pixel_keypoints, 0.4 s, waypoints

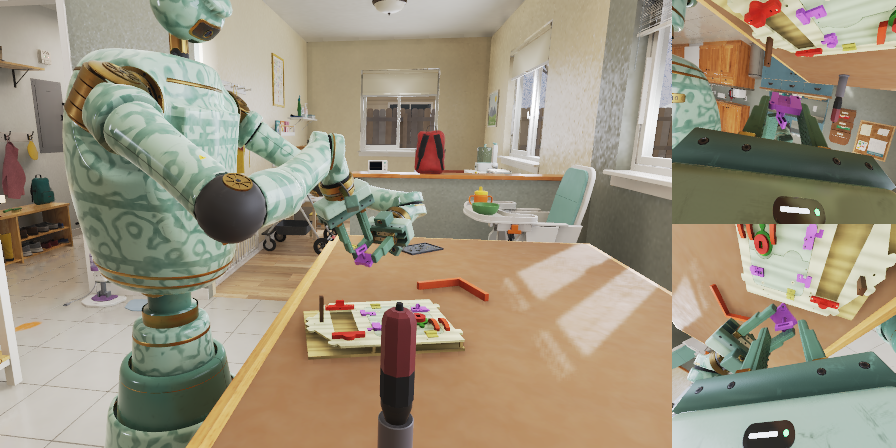R 47 36 929, 32 81 50, -81 50 -30, 39. L 67 68 959, -55 53 -65, 79 6 -62, 40. Base. Camera 410, 0 -98 -20

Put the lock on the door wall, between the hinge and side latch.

R505462509534522508512543509 L555501500539547503520542497 B500500500
